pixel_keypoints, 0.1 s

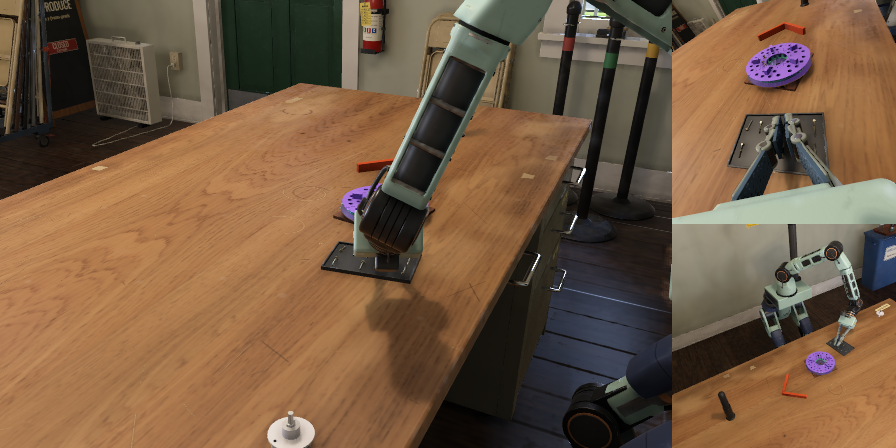R 77 40 1060, 2 17 99, 100 2 -3, 6. Base. Camera 509, 1 -91 -42

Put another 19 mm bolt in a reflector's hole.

R549517499536532499555533499 B500500500
